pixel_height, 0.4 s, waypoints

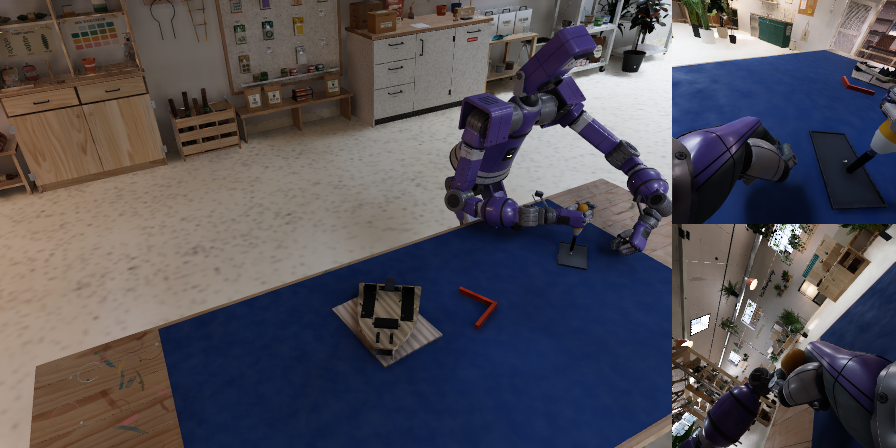R 874 932 1472, 90 -4 43, 43 -4 -90, 0, tips 36 63 103, 20 35 70, 5 34 69, -9 32 64. L 946 1069 1403, -60 74 29, 21 -20 96, 0, tips 35 -65 102, 21 -42 64, 5 -40 64, -10 -38 58. Base. Camera 1104, -3 54 84, 100 5 0

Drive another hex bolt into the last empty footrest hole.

R592207172500500500500t498502499i501509487m500510492r499509490 L611249035500500500500t500499500i500500501m500500500r500500501 B500500500
